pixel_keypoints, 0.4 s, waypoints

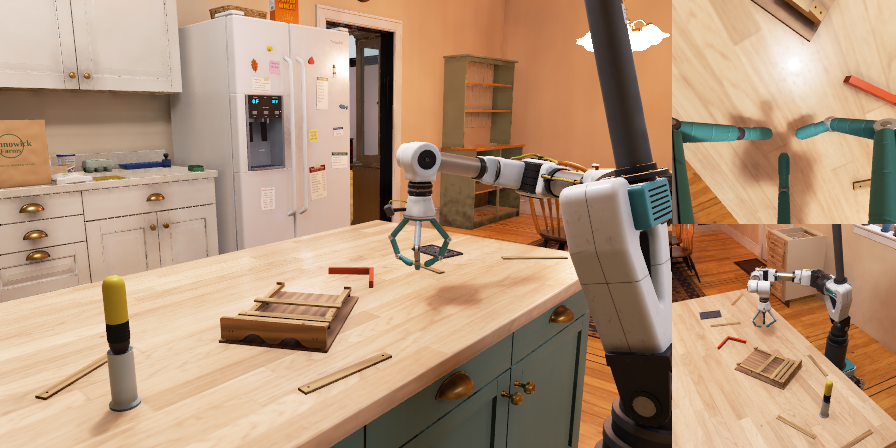R 205 128 1298, 1 98 20, 21 -20 96, 34, tips 0 -23 167, 20 12 167, -20 11 168. Base. Camera 446, -1 -98 -20

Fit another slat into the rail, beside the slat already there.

R624492582624562580622552582t500499500i501500500m499501500 B500500500
